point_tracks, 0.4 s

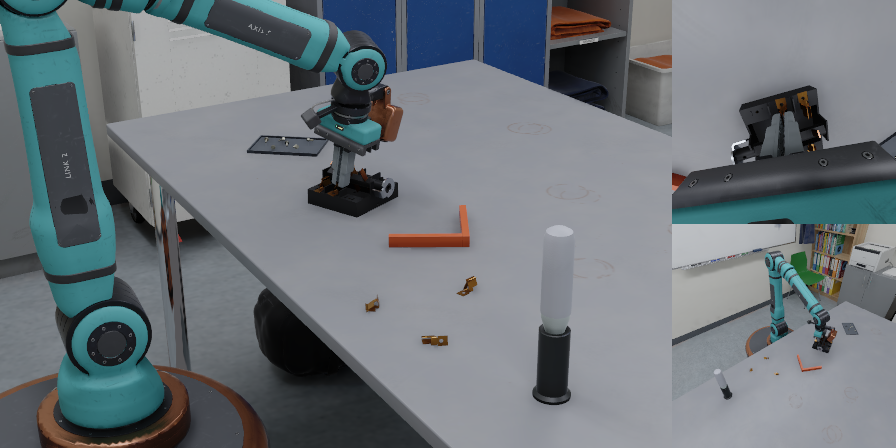R 9 -81 1977, -12 86 50, -76 -40 51, 4. Base. Camera 764, -3 -92 -40
0: (348.4, 115.9, 1.917)
1: (345.4, 179.8, 1.971)
2: (334.9, 174.5, 1.984)
base: (0.000, 0.000, 0.000)

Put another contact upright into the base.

0: (345.5, 114.8, 1.922)
1: (346.3, 180.1, 1.970)
2: (335.3, 175.5, 1.984)
